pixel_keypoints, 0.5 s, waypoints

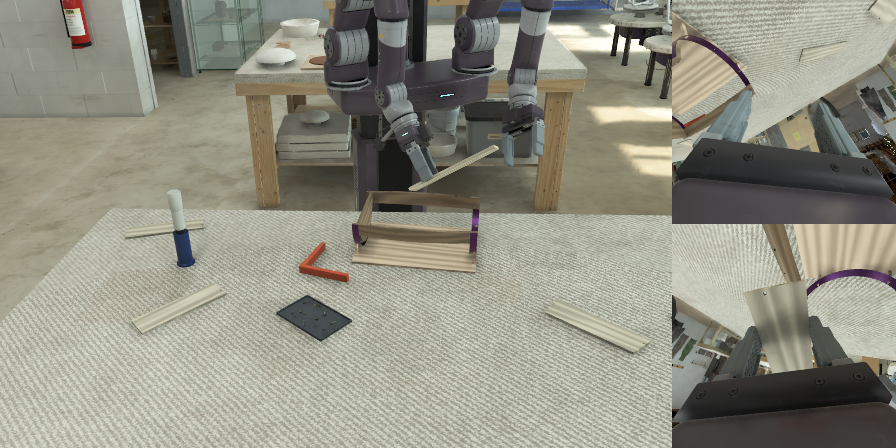R 226 -117 1509, 41 90 -13, 39 -5 92, 61. L 467 -170 1563, -8 95 -31, 59 -20 -78, 78. Base. Camera 841, -4 -88 -46

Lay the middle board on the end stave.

R584375475601447493589449490 L689338492718401522679413499 B500500500
